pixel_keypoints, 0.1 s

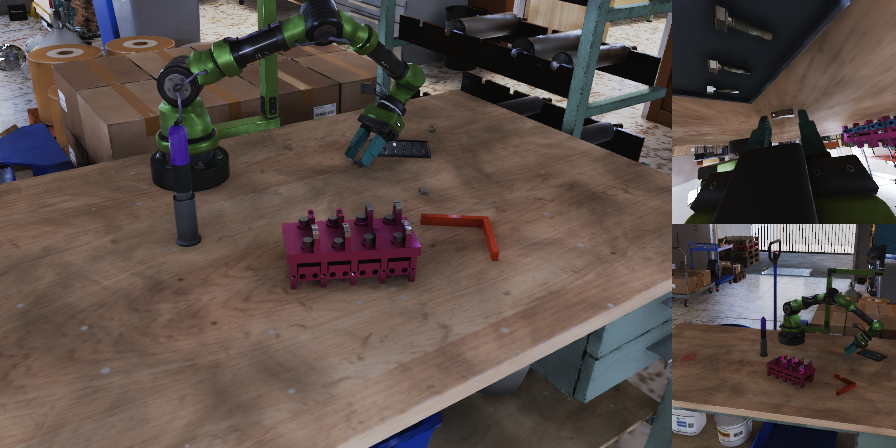R 52 -156 1511, -55 83 -6, 65 39 -65, 40. Camera 631, 2 -87 -49

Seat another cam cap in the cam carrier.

R549336501
